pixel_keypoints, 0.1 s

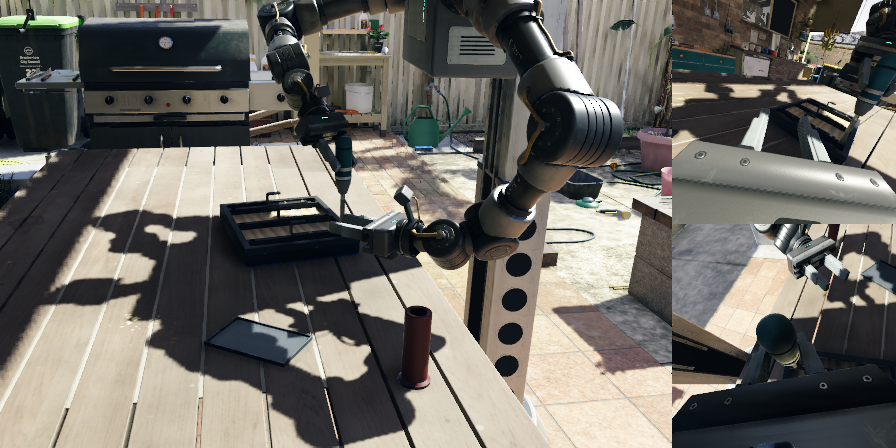R 16 -129 1380, 47 82 -34, -78 20 -59, 36. L 13 -1 1211, -85 -17 50, 53 -29 80, 40. Base. Camera 543, 2 -94 -34

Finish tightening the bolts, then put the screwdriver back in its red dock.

R481345500515406498498411502 L563515500514491500497505500 B500500500
